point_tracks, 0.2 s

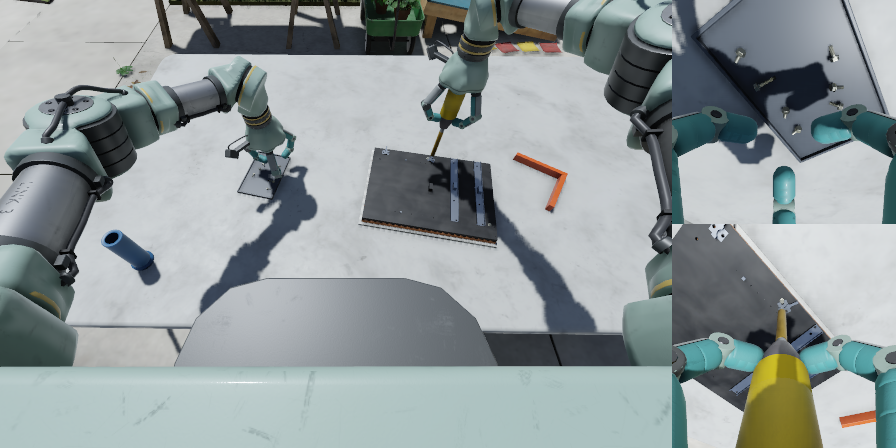R 255 -239 672, 1 53 85, 99 -10 5, 28, tips 0 -25 132, 18 10 132, -18 10 132. L -156 -157 767, 8 46 89, -96 -21 19, 43, tips 0 30 133, 26 -15 133, -26 -15 133. Base. Head 0 59. Camera 1368, 0 -52 -86
0: (465.8, 67.8, 0.570)
1: (436.2, 119.8, 0.671)
2: (456.5, 118.0, 0.673)
3: (0.000, -0.025, 0.132)
4: (0.018, 0.010, 0.132)
5: (-0.018, 0.010, 0.132)
10: (261.9, 128.9, 0.661)
11: (264.6, 160.8, 0.773)
12: (286.8, 165.0, 0.761)
13: (0.000, 0.030, 0.133)
14: (0.026, -0.015, 0.133)
15: (-0.026, -0.015, 0.133)
base: (0.000, 0.000, 0.000)
head: (0.000, 1.021)

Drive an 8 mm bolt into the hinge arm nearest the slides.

0: (470.7, 61.1, 0.555)
1: (442.8, 115.0, 0.656)
2: (457.2, 113.8, 0.658)
3: (0.001, -0.004, 0.117)
4: (-0.007, -0.007, 0.107)
5: (0.005, -0.002, 0.115)
10: (261.8, 128.9, 0.660)
11: (264.4, 160.8, 0.773)
12: (286.8, 165.1, 0.761)
